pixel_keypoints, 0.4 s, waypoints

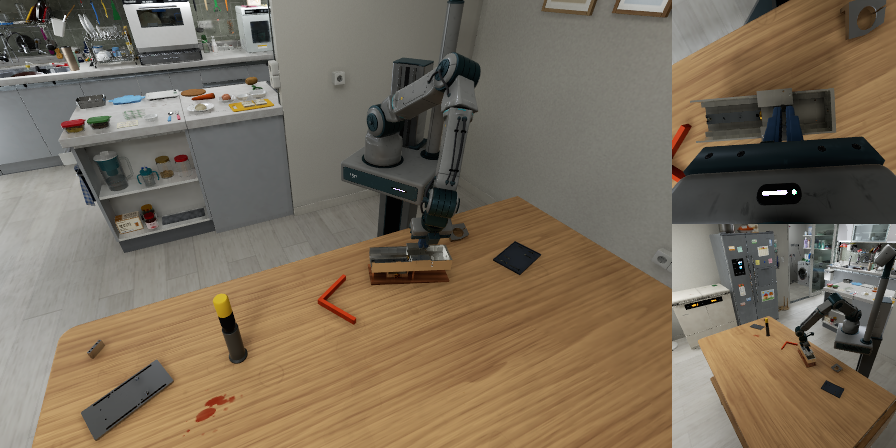R 271 60 1075, 1 51 86, 100 -4 2, 6. Base. Camera 811, -2 -81 -59

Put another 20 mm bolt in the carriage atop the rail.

R594504508582533507587532507 B500500500
